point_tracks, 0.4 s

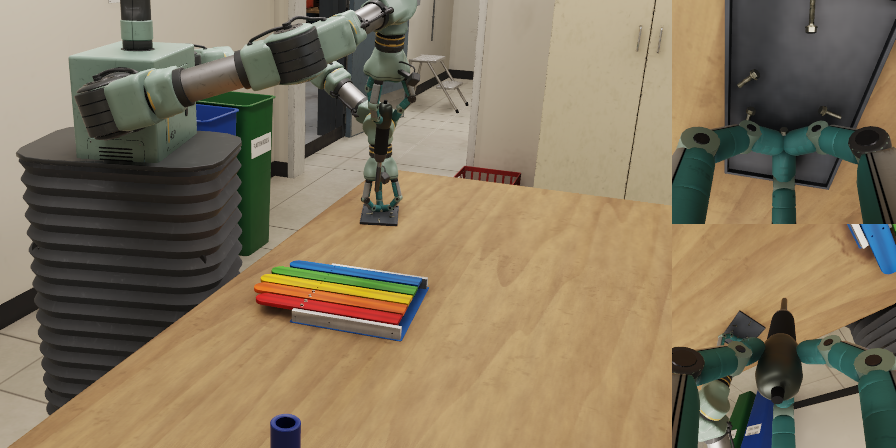R 99 -231 1641, -5 84 54, -100 -2 -6, 28, tips 0 -25 144, 18 9 143, -18 10 143. L 119 -36 2048, 2 94 34, -83 21 -52, 0, tips 0 8 133, 7 -4 133, -7 -4 134. Base. Camera 1421, 2 -94 -34
0: (386.8, 60.5, 1.575)
1: (393.0, 114.7, 1.642)
2: (370.4, 113.9, 1.639)
3: (0.000, -0.025, 0.144)
4: (0.018, 0.009, 0.143)
5: (-0.018, 0.010, 0.143)
10: (379.7, 165.8, 2.007)
11: (376.9, 210.3, 2.043)
12: (382.9, 208.8, 2.053)
13: (0.000, 0.008, 0.133)
14: (0.007, -0.004, 0.133)
15: (-0.007, -0.004, 0.134)
base: (0.000, 0.000, 0.000)

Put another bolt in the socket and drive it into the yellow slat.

0: (386.6, 59.9, 1.575)
1: (389.3, 114.0, 1.641)
2: (373.7, 113.5, 1.639)
3: (-0.001, -0.010, 0.137)
4: (0.006, 0.002, 0.136)
5: (-0.002, -0.002, 0.133)
10: (380.0, 156.6, 1.999)
11: (377.1, 201.4, 2.034)
12: (383.3, 199.9, 2.045)
13: (0.000, 0.005, 0.131)
14: (0.002, -0.001, 0.129)
15: (-0.002, -0.001, 0.129)
